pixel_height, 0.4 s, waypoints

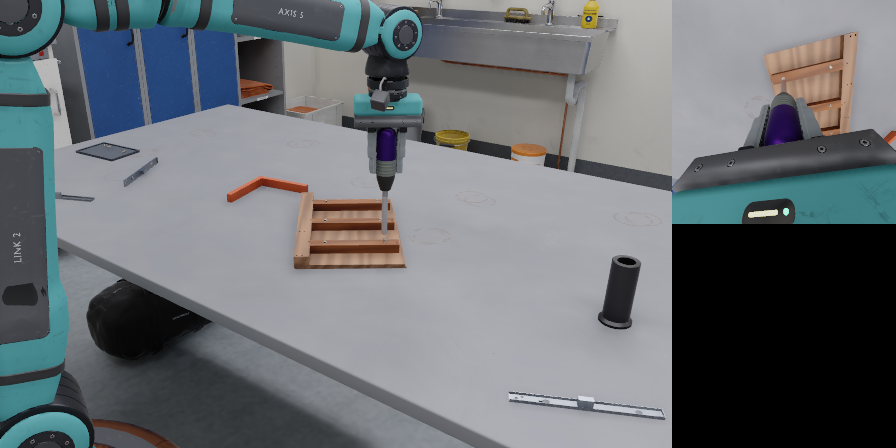R 84 356 1049, 0 100 0, -100 0 -1, 35. Base. Camera 526, 0 41 91, 100 1 0

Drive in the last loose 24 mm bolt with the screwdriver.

R385167166500500500490 B500500500
